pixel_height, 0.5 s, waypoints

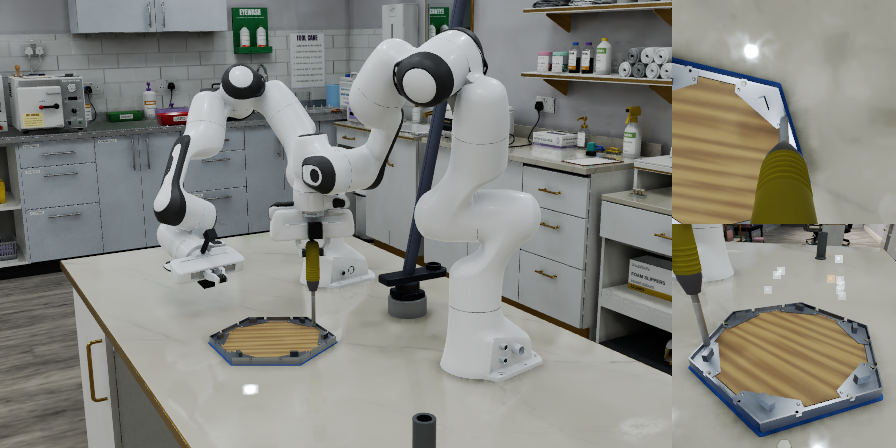R -306 602 1951, 62 26 -74, -77 0 -64, 2. L -66 508 1856, -1 100 3, 98 1 20, 34. Camera 707, 0 23 97, 100 2 0

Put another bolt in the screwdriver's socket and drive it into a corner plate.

R220277105500500500498 L311251198500500499493
